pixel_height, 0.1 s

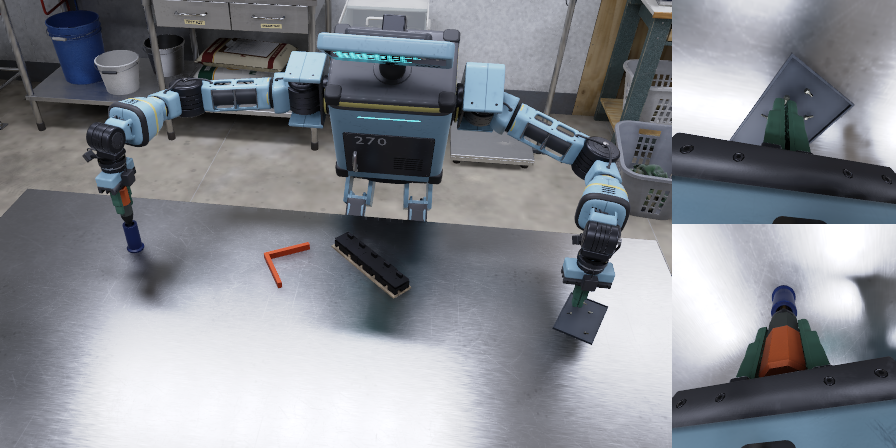R -573 982 1350, 0 100 1, 25 -1 97, 33. L 608 1106 1108, -1 100 1, 98 1 -17, 2. Base. Camera 1133, 0 61 79, 100 0 0

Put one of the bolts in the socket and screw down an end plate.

R120191194500500500467 L574290060505500510498 B500500500
